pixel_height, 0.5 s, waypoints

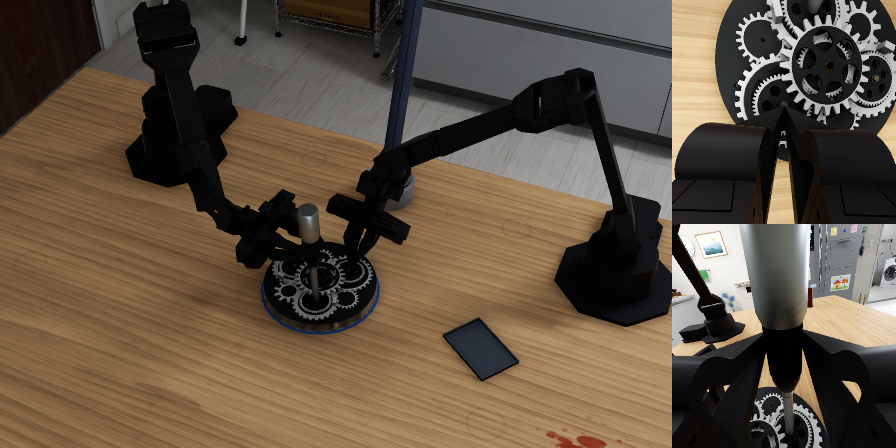R -54 1056 1084, 87 8 -48, -48 9 -87, 29. L 14 1187 1179, -29 92 -27, -88 -15 45, 0. Camera 1231, -1 68 73, 100 1 0

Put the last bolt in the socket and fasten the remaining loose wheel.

R314245175501501506489 L352260043500500500501
